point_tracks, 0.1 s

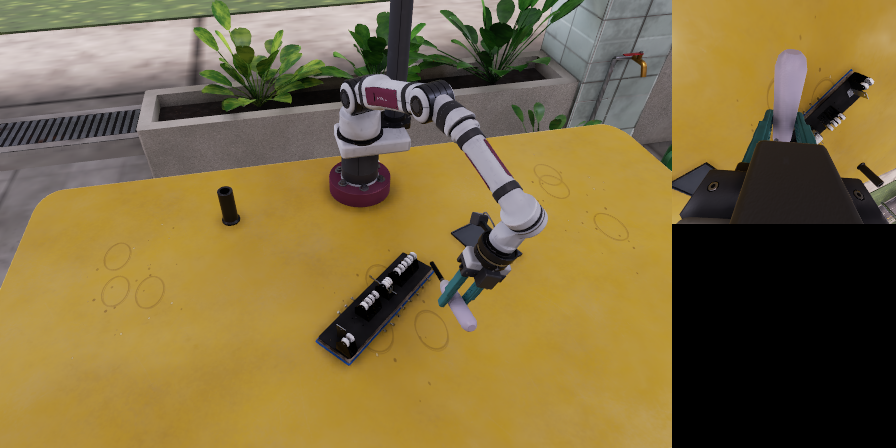R 228 152 946, -31 68 67, -95 -20 -24, 30. Camera 860, -2 -73 -68
0: (483.6, 262.5, 0.866)
1: (463.3, 302.9, 0.952)
2: (440.5, 298.9, 0.940)

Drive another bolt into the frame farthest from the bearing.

0: (494.0, 261.6, 0.870)
1: (471.9, 301.8, 0.954)
2: (463.2, 302.5, 0.947)
